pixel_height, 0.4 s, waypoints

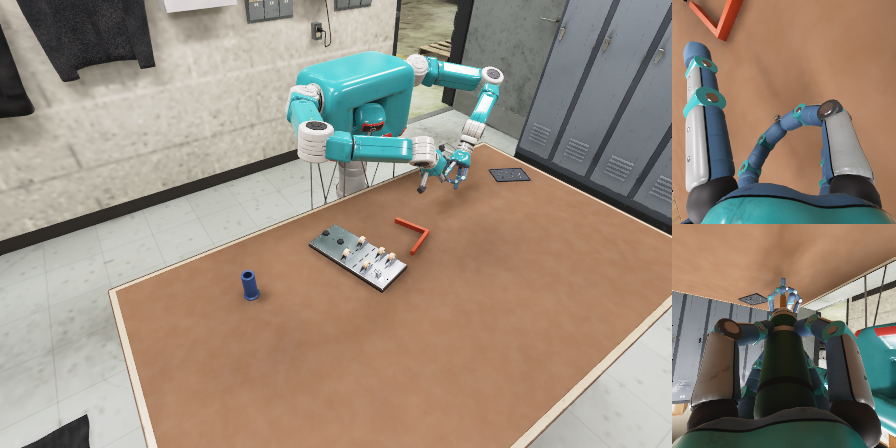R 328 651 1042, 45 65 62, -39 -48 79, 27, tips 0 -22 122, 22 0 122, 0 19 123, -19 0 122. L 437 814 1207, -38 78 -51, -74 7 67, 0, tips 0 5 110, 84 0 118, 0 -6 110, -75 0 122. Base. Camera 895, 0 65 76, 100 0 0

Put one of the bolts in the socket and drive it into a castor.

R437168245500500500485t501531479i456500459m504457463r540500466 L447182082494508495500t500496496i501500500m500507494r500500500 B500500500
